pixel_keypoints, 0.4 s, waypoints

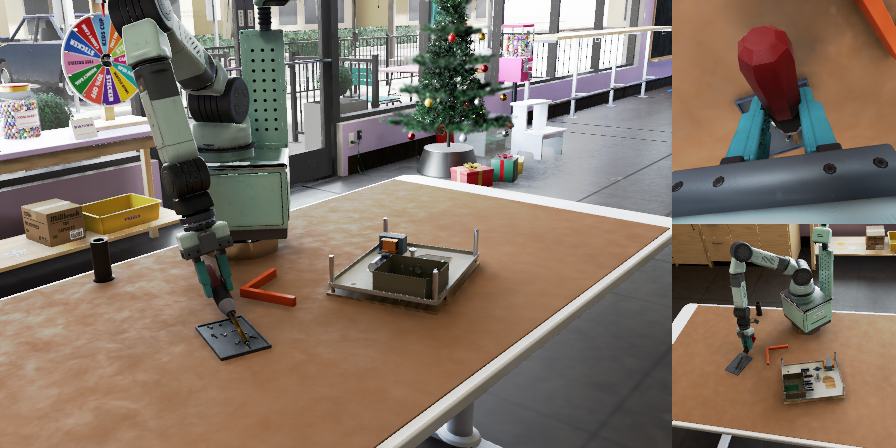R -231 125 1319, 25 96 15, 89 -29 36, 31. Camera 572, -2 -95 -30

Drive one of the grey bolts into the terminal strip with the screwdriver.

R366507495378596500388592491
